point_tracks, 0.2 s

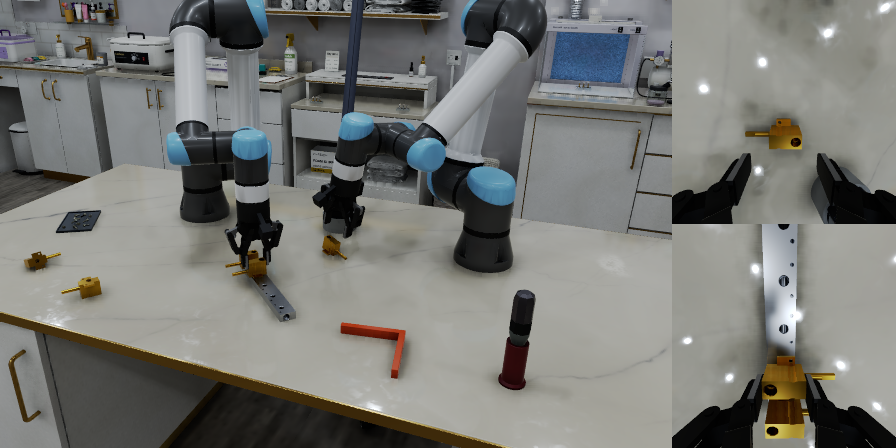R -189 78 1360, -1 92 39, -90 17 -41, 42. L 4 1 1492, -16 83 53, -68 -49 55, 69. Camera 674, 1 -92 -39
0: (252.3, 208.8, 1.313)
1: (267.4, 253.7, 1.372)
2: (242.1, 258.8, 1.347)
10: (344.3, 183.1, 1.428)
11: (325.0, 215.1, 1.516)
12: (348.4, 232.0, 1.467)

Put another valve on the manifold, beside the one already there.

0: (252.3, 210.0, 1.313)
1: (265.4, 255.3, 1.370)
2: (244.1, 259.5, 1.349)
10: (344.3, 183.2, 1.427)
11: (325.0, 215.1, 1.516)
12: (348.4, 232.0, 1.467)
